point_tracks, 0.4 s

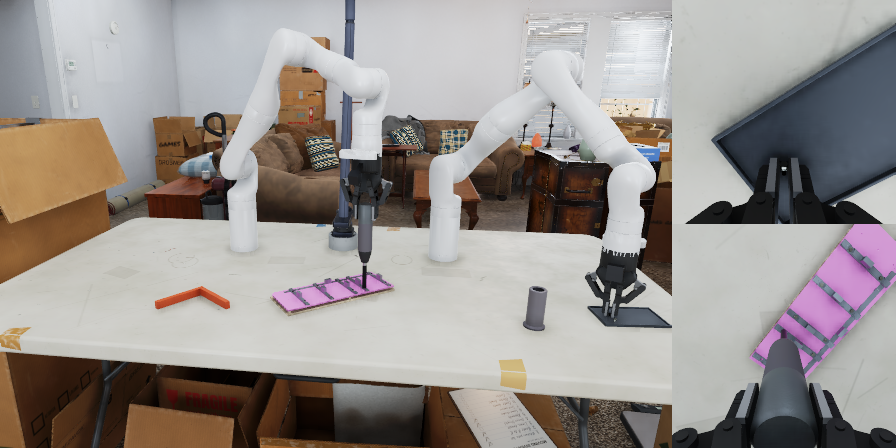R 75 -34 1242, 0 96 28, -92 -11 37, 37. L 655 196 1169, 0 96 28, 82 16 -56, 6. Camera 542, 0 -96 -28
0: (365.4, 162.2, 1.208)
1: (375.3, 210.5, 1.231)
2: (354.0, 208.3, 1.252)
10: (617.8, 257.9, 1.136)
11: (616.1, 306.8, 1.162)
12: (603.6, 304.0, 1.177)

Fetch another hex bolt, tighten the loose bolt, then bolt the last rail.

0: (365.3, 164.0, 1.209)
1: (368.3, 211.4, 1.239)
2: (360.8, 210.7, 1.247)
10: (619.2, 257.4, 1.141)
11: (617.7, 306.1, 1.166)
12: (604.8, 303.2, 1.182)
